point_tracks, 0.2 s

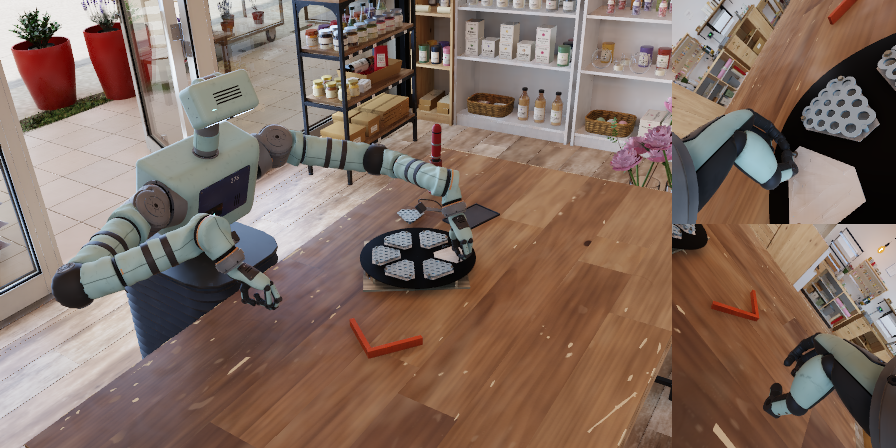R -159 182 1482, 7 87 48, 89 16 -42, 18, tips 14 18 91, 14 60 92, 5 36 62. L 328 89 1808, 6 86 51, -44 -43 79, 0, tips 14 -30 90, 16 -44 91, 6 -37 54. Base. Camera 1007, -7 -87 -48
0: (253.9, 260.2, 1.424)
1: (253.6, 305.6, 1.490)
2: (268.5, 309.3, 1.474)
3: (0.014, 0.018, 0.091)
4: (0.014, 0.060, 0.092)
5: (0.005, 0.036, 0.062)
10: (461.0, 217.3, 1.748)
11: (457.5, 255.0, 1.816)
12: (461.9, 258.5, 1.801)
13: (0.014, -0.030, 0.090)
14: (0.016, -0.044, 0.091)
15: (0.006, -0.037, 0.054)
base: (0.000, 0.000, 0.000)

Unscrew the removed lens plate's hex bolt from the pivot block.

0: (253.8, 260.2, 1.424)
1: (253.5, 305.6, 1.490)
2: (268.5, 309.3, 1.474)
3: (0.013, 0.018, 0.091)
5: (0.005, 0.036, 0.063)
10: (461.3, 217.4, 1.748)
11: (456.8, 255.4, 1.816)
12: (462.6, 258.5, 1.802)
13: (0.015, -0.033, 0.088)
14: (0.016, -0.040, 0.089)
15: (0.006, -0.038, 0.054)
